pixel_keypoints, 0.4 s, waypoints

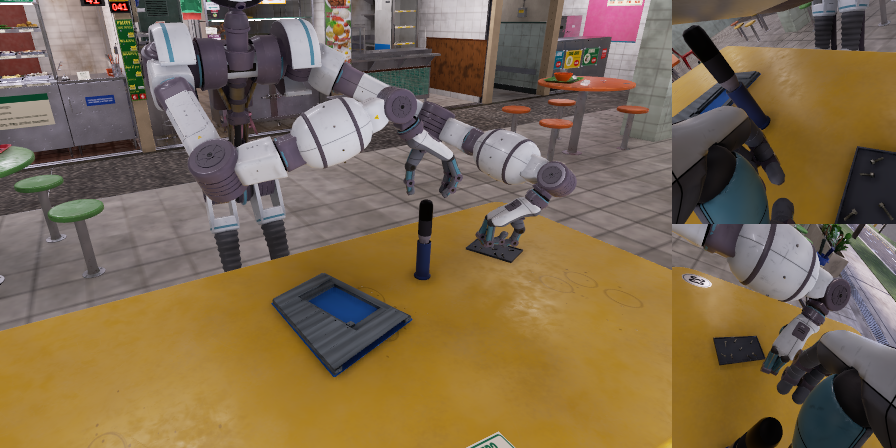R 244 -94 1221, -5 89 45, 99 0 10, 70, tips 22 13 153, 34 103 155, 9 103 154. L 473 70 1350, -1 87 49, 99 -5 10, 7, tips 24 -38 133, 26 -78 136, 9 -54 93. Base. Camera 1458, -3 -91 -42

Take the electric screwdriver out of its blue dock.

R597381500573445500609446500t500500500i500500500m500500500 L673479513668530516662531518t500501500i500500500m500500500 B501500500
